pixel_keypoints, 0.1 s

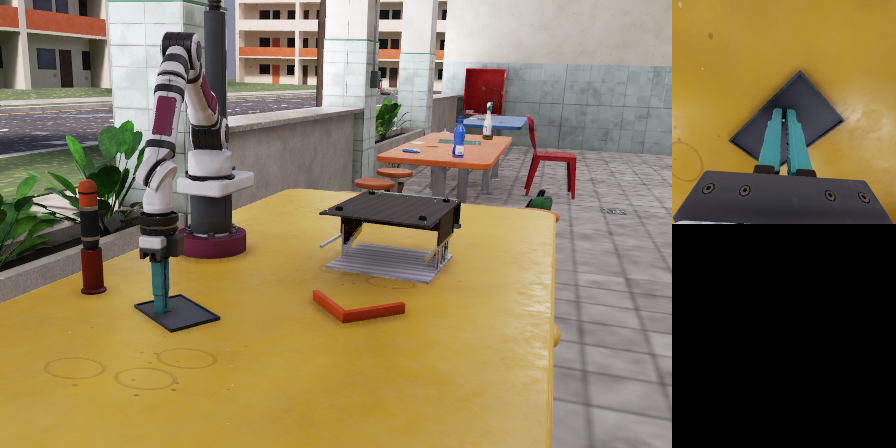R -318 148 1135, -3 97 23, 15 -23 96, 6. Camera 1193, 3 -97 -23

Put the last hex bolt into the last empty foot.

R325512498324610501329605496
